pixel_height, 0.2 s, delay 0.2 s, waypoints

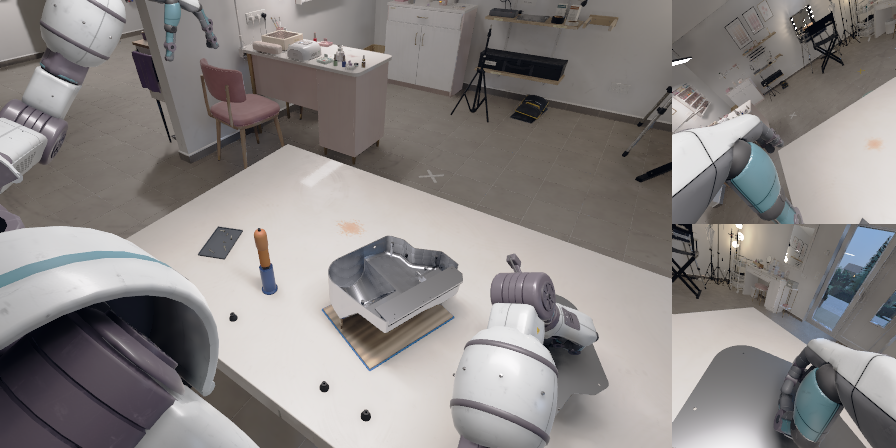R 452 733 487, 9 98 20, 98 -4 -22, 0, tips 25 44 133, 28 67 135, 9 55 79. L -391 285 1110, 0 100 0, -58 0 -81, 119, tips 21 14 152, 30 -130 154, 6 -130 154. Base. Camera 884, -1 63 78, 100 1 0

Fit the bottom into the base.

R542333169501479499501t504513494i502486491m500500500 L190047600500500500500 B500500500
